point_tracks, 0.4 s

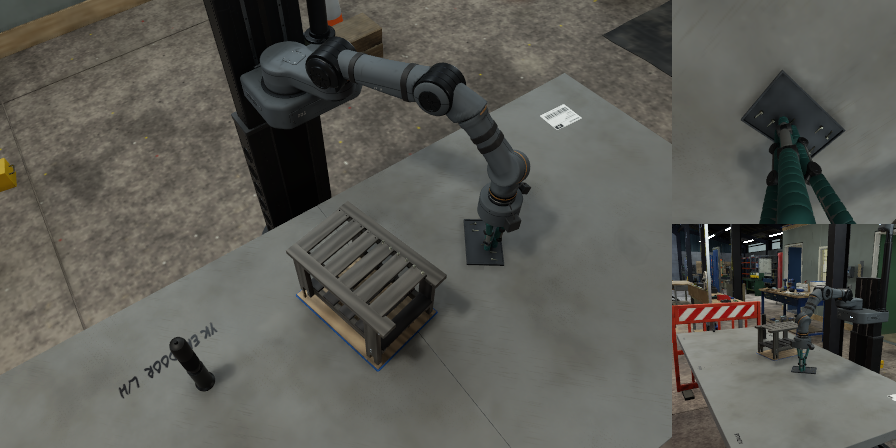R 411 51 1456, 8 59 80, -98 -9 17, 9. Base. Camera 1242, -8 -60 -80
0: (495.7, 214.9, 1.360)
1: (494.6, 242.6, 1.453)
2: (483.2, 241.6, 1.458)
base: (0.000, 0.000, 0.000)

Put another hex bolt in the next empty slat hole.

0: (482.4, 208.1, 1.316)
1: (487.1, 234.7, 1.410)
2: (475.9, 234.7, 1.417)
